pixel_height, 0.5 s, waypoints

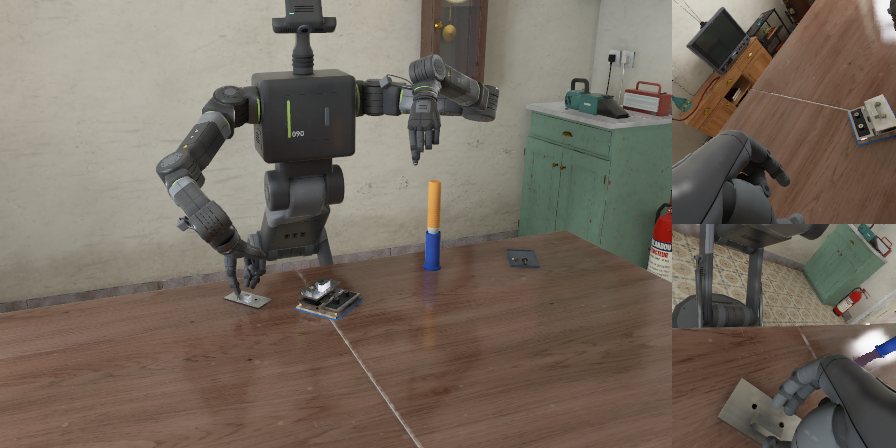R -230 626 1362, 1 100 0, 53 -1 85, 28, tips 15 26 125, 23 68 126, 6 68 126, -9 40 66, -21 39 60. L 190 358 1509, 0 100 0, 19 0 98, 17, tips 15 -24 124, 15 -69 126, 6 -44 75, -10 -40 66, -21 -39 59. Base. Camera 671, -1 33 94, 100 2 0

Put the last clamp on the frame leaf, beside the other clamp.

R243293024500500500501t500500499i500500500m500500500l500500499 L415156313500500500501t500500500i500500500m500500500r500500500l499500500 B500500500
